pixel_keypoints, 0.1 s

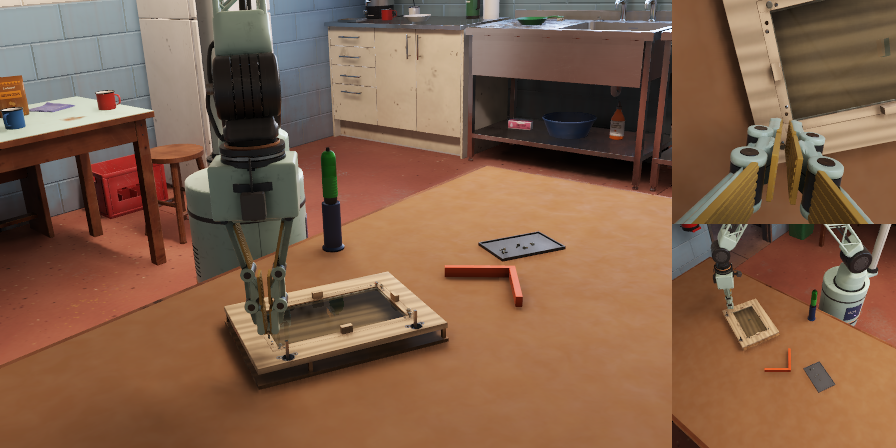R -101 137 1041, 5 95 31, 100 -5 0, 6. Base. Camera 574, -5 -94 -35

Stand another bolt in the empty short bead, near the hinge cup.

R426522506422635506442634506 B500500500
